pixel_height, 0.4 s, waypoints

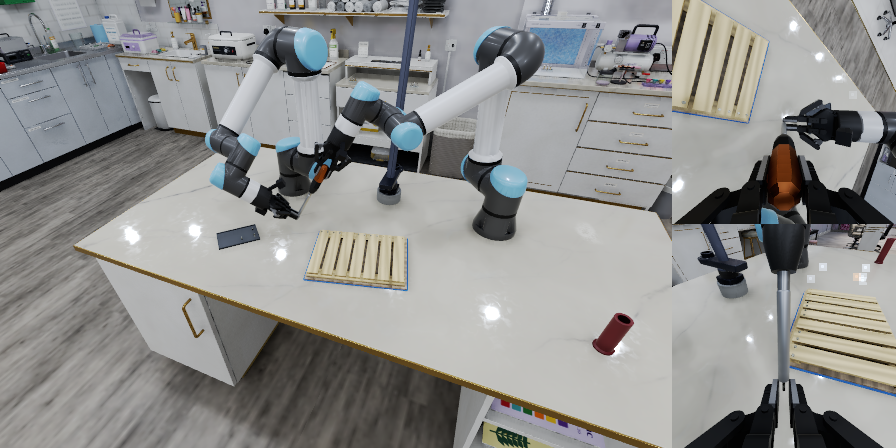R -172 704 1003, 77 63 9, 12 0 -99, 10. L -55 543 1017, -49 87 -8, -86 -50 -11, 29. Camera 805, -2 60 80, 100 3 0

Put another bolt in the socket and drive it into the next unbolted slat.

R287210112501501501500 L323168266500500500481
